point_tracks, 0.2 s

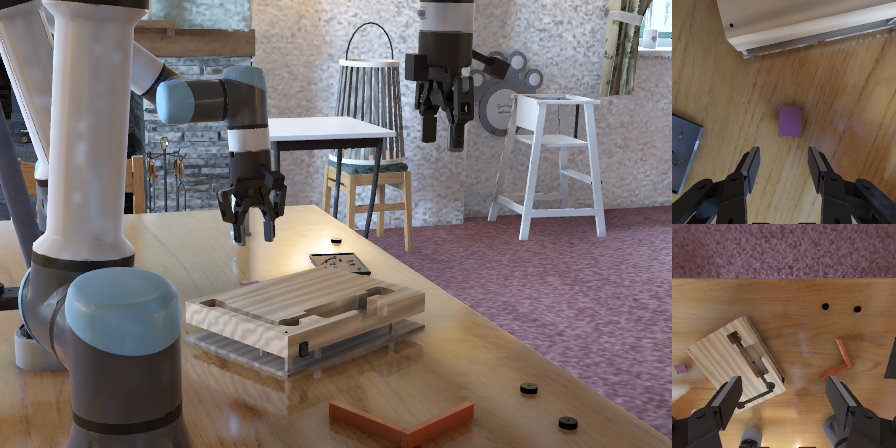R 150 -121 1413, -1 97 22, 32 22 -92, 85. L -149 14 1822, 5 99 13, -81 12 -57, 52. Camera 525, 2 -97 -22
0: (444.1, 51.7, 1.386)
1: (425.8, 132.6, 1.462)
2: (456.8, 142.9, 1.365)
10: (249.6, 165.3, 1.806)
11: (236.3, 233.3, 1.801)
12: (270.5, 228.5, 1.842)

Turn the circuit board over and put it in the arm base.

0: (444.0, 51.7, 1.386)
1: (425.7, 132.6, 1.462)
2: (456.8, 142.9, 1.365)
10: (246.0, 166.5, 1.796)
11: (233.1, 234.9, 1.789)
12: (268.3, 230.3, 1.828)
